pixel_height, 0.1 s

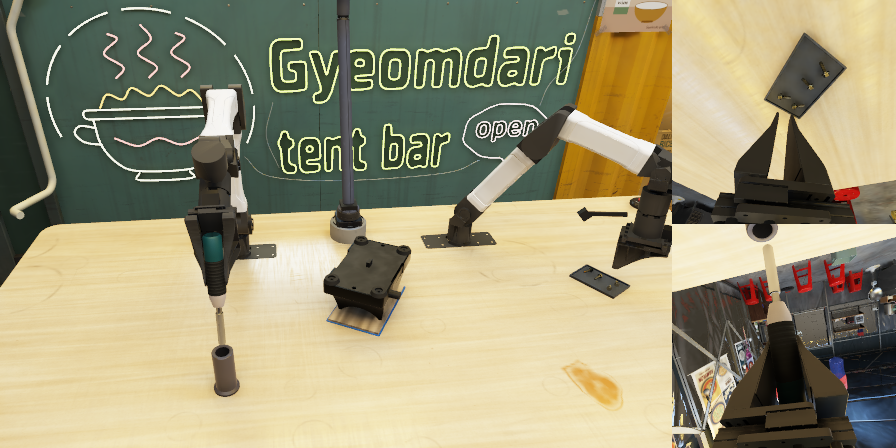R -203 531 744, 11 39 -91, 99 0 12, 32. L 657 685 1029, 4 100 -4, 53 2 85, 15. Camera 761, 0 49 87, 100 -1 0

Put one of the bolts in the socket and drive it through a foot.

R215277231500500500490 L620261074499499499500
